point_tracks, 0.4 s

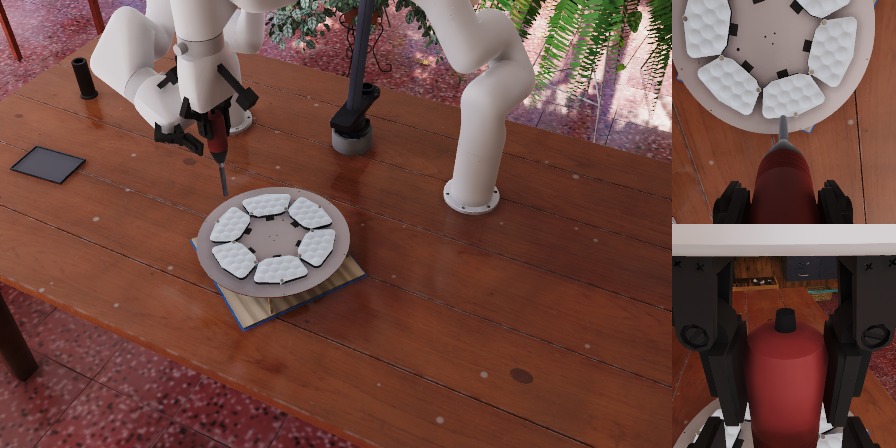R -240 -166 1229, 78 58 -22, -59 57 -57, 62. L -221 -187 1188, 0 71 70, -60 56 -57, 36. Camera 1015, 0 -71 -70
0: (160.3, 99.4, 1.256)
1: (221.8, 123.3, 1.252)
2: (190.9, 145.1, 1.205)
10: (203.4, 60.6, 1.103)
11: (201.5, 126.9, 1.171)
12: (223.5, 112.1, 1.204)

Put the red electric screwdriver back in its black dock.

0: (166.9, 103.9, 1.251)
1: (228.6, 128.2, 1.248)
2: (197.8, 150.1, 1.201)
10: (203.4, 60.0, 1.103)
11: (208.7, 121.6, 1.181)
12: (216.5, 116.4, 1.193)
